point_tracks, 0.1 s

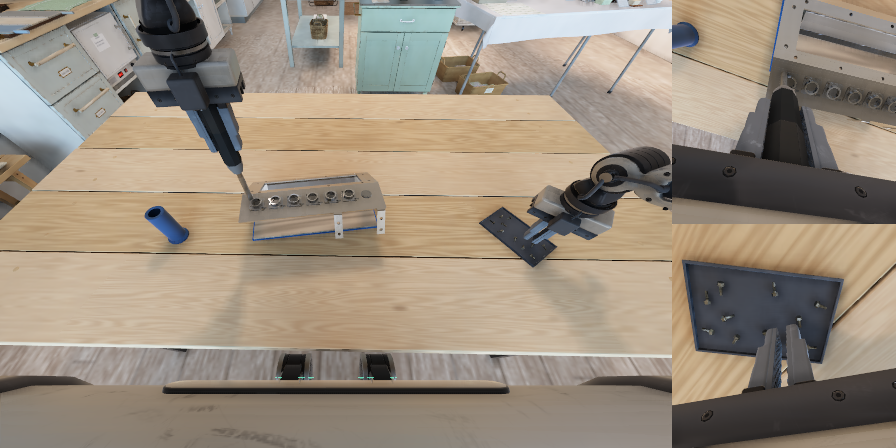R 459 27 529, 4 53 85, 79 51 -35, 7. L -184 -135 377, 0 57 82, 99 -10 7, 28. Base. Head 0 55. Camera 486, 0 -57 -82
0: (577.3, 203.7, 0.427)
1: (526.4, 231.8, 0.534)
2: (539.2, 238.0, 0.524)
10: (184.3, 56.0, 0.278)
11: (238.6, 140.0, 0.379)
12: (208.8, 142.3, 0.375)
base: (0.000, 0.000, 0.000)
head: (0.000, 0.961)

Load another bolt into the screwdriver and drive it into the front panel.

0: (574.3, 208.9, 0.427)
1: (524.5, 233.7, 0.537)
2: (537.9, 240.1, 0.527)
10: (186.1, 59.8, 0.282)
11: (230.9, 142.7, 0.381)
12: (218.5, 143.7, 0.379)
